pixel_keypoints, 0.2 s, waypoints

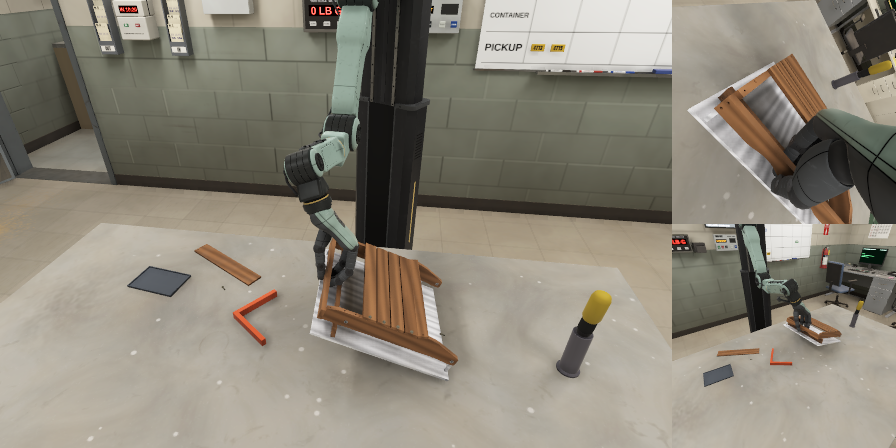R -23 119 973, -31 92 24, 95 29 10, 1, tips 20 47 148, 26 65 149, 5 69 150, -16 69 145. Base. Camera 768, -1 -85 -53

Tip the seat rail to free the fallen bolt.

R507501497487570497493572496t503532485i500485493m501489495r501495498 B500500500
